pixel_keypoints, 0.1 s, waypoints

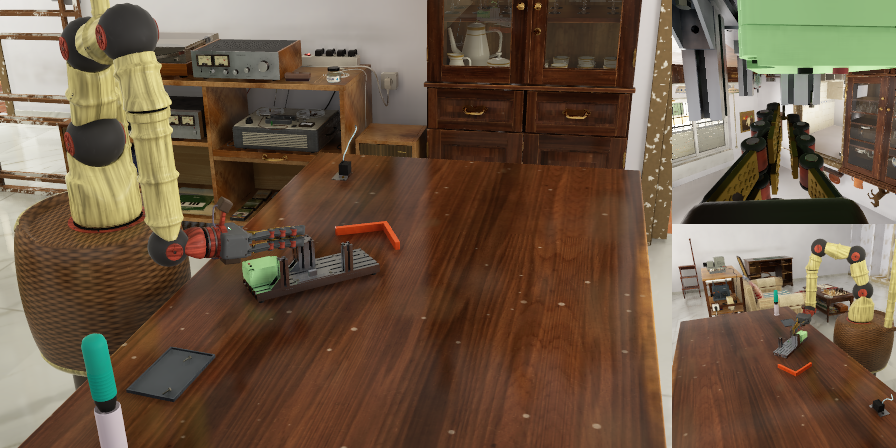R -89 23 1738, 88 -7 47, -47 -29 83, 6. Base. Camera 809, -4 -92 -39

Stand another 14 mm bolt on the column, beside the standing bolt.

R406522500461518498454512502 B500500500
